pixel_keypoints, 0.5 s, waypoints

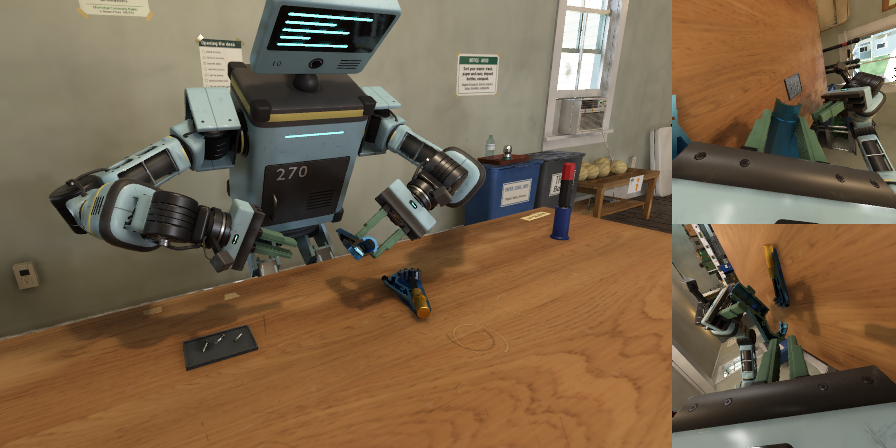R -91 44 710, 81 26 52, -41 89 20, 12. L 62 36 709, -73 64 -23, -66 -75 1, 35. Base. Camera 1143, -5 -95 -29

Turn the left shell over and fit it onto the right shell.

R366515435421577437406593432 L567471451541559504552564506 B500500500
